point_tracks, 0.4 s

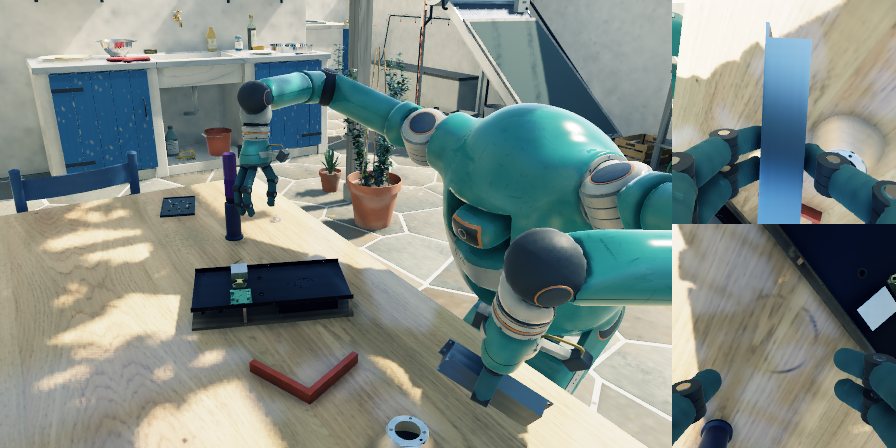R -175 -43 1204, -1 96 27, -46 23 -86, 76, tips 0 -52 146, 12 41 147, -12 42 147. L 192 194 675, -1 66 75, -52 64 -56, 19, tips 0 17 145, 12 -19 147, -12 -19 146. Base. Camera 590, 1 -92 -39
0: (255.4, 150.2, 1.172)
1: (269.1, 199.5, 1.246)
2: (244.1, 208.2, 1.163)
3: (0.000, -0.052, 0.146)
4: (0.012, 0.041, 0.147)
5: (-0.012, 0.042, 0.147)
10: (511.8, 328.5, 0.585)
11: (481.9, 389.9, 0.664)
12: (493.1, 364.9, 0.686)
13: (0.000, 0.017, 0.145)
14: (0.012, -0.019, 0.147)
15: (-0.012, -0.019, 0.146)
base: (0.000, 0.000, 0.000)

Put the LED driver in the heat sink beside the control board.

0: (264.1, 149.4, 1.143)
1: (267.1, 202.7, 1.203)
2: (262.8, 208.0, 1.125)
3: (0.000, -0.040, 0.146)
4: (0.012, 0.036, 0.147)
5: (-0.012, 0.036, 0.147)
10: (482.3, 312.5, 0.608)
11: (454.9, 362.6, 0.698)
12: (468.6, 352.5, 0.707)
13: (0.000, -0.008, 0.133)
14: (0.012, 0.003, 0.137)
15: (-0.012, 0.003, 0.137)
